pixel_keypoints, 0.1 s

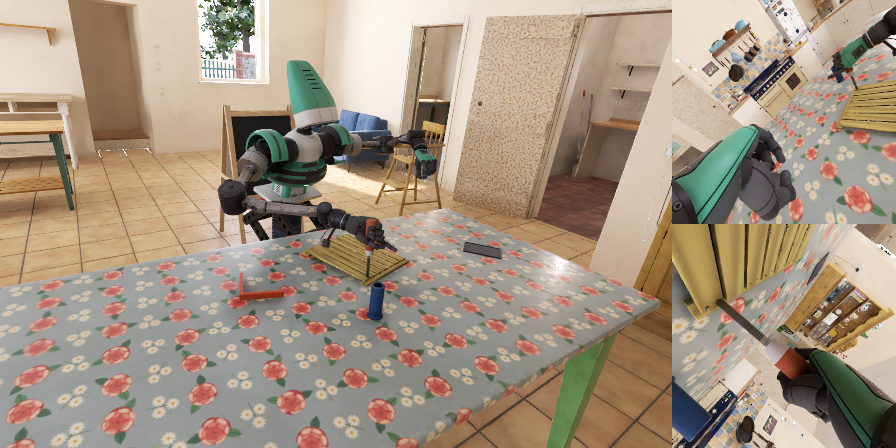R 138 67 1176, 46 45 -77, 85 3 52, 0, tips 33 78 95, 29 110 121, 6 34 71, -9 30 68, -21 28 66. L 362 -183 1588, 0 99 13, -22 -13 97, 3, tips 18 -34 107, 18 -60 108, 6 -43 74, -10 -40 66, -21 -39 59. Base. Camera 1424, 6 -92 -38

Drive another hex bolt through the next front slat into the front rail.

R524504503541530502546530502t500504496i499500500m500510483r499512481l498512481 L585390500584434496586434504t500500500i500501500m500500500r500500500l500500500 B500500500
